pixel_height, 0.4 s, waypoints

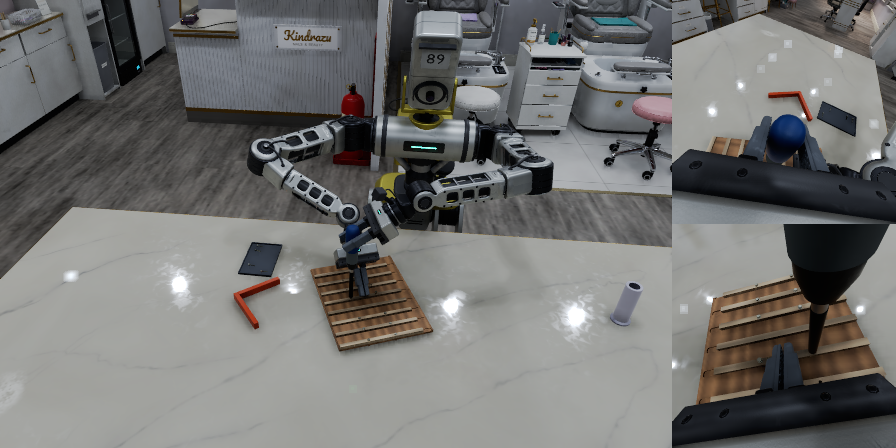R 77 908 1012, 20 67 -71, -96 0 -26, 2. L 28 735 998, -84 52 -15, -18 0 98, 34. Base. Camera 940, 0 57 82, 100 0 0

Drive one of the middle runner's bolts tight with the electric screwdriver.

R363291028501500500504 L345243199500500500466 B500500500
